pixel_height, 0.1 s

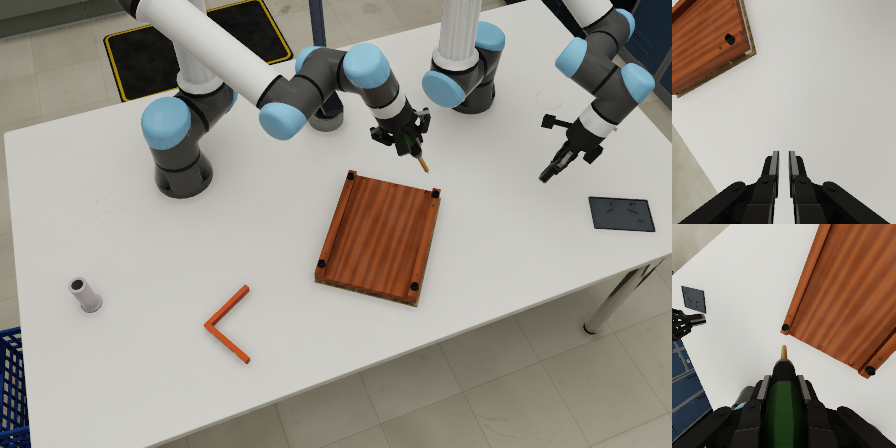R 161 978 868, 39 91 16, -91 41 -9, 28. L 510 1104 877, -41 90 -15, 49 36 80, 10. Camera 1228, 0 83 55, 100 0 0

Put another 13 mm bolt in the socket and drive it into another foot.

R395129260491491515472 L557173124489533488500
